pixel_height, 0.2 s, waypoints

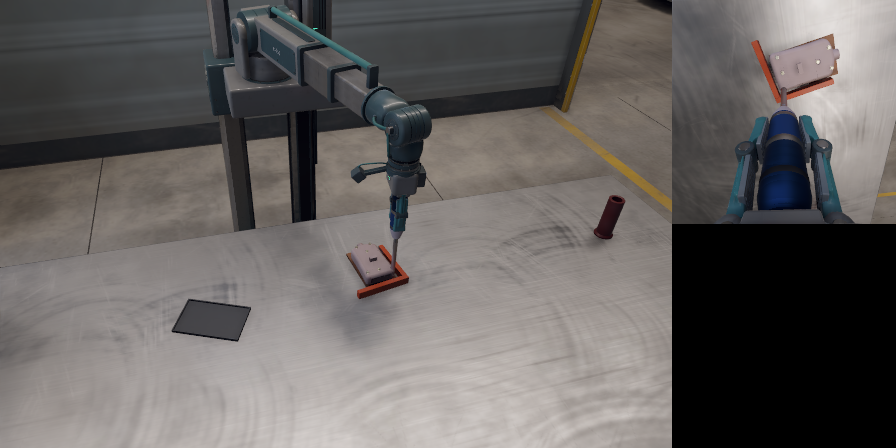R 142 703 921, 0 100 1, -12 -1 99, 33. Base. Camera 888, 1 62 79, 100 -1 0

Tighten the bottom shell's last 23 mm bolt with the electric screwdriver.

R396217186500515500468 B500500500
